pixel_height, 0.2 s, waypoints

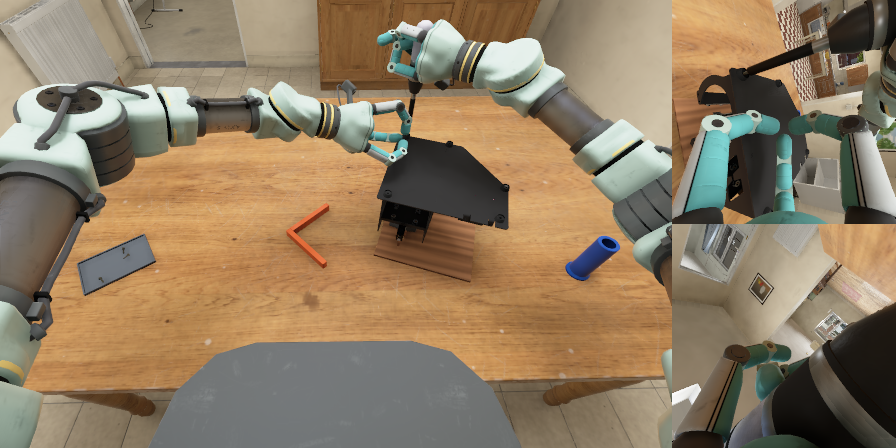R 80 232 621, -83 1 56, -55 14 -82, 2, tips 0 0 136, -5 -3 83, 13 -16 80. L 135 370 518, 92 34 18, 30 -93 21, 13, tips 0 15 132, 12 -7 132, -12 -7 133. Base. Camera 616, 0 77 63, 100 0 0

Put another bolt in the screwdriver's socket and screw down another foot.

R379040382500500499502t500500500i515521440m465518440 L404137246500500500501t500500500i500500500m500500499 B500500500
